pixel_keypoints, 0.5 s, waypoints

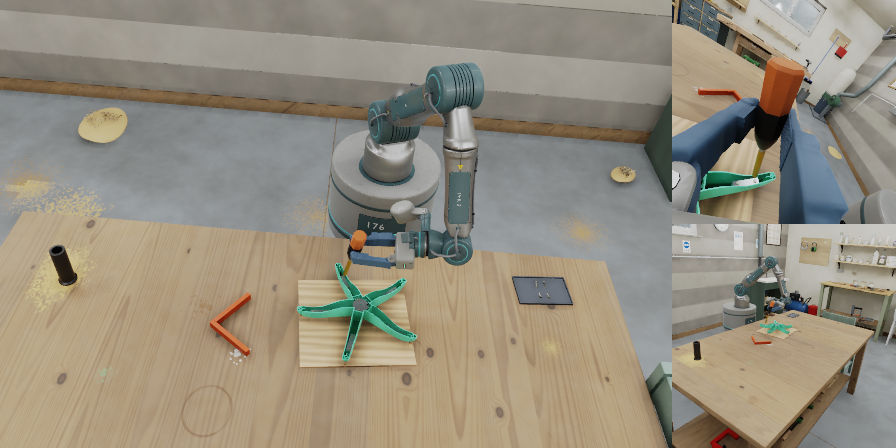R 46 46 1509, -99 -3 12, 9 -85 52, 31. Base. Camera 1283, 6 -71 -70

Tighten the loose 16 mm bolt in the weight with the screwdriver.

R562515503514529506514511508 B500500500
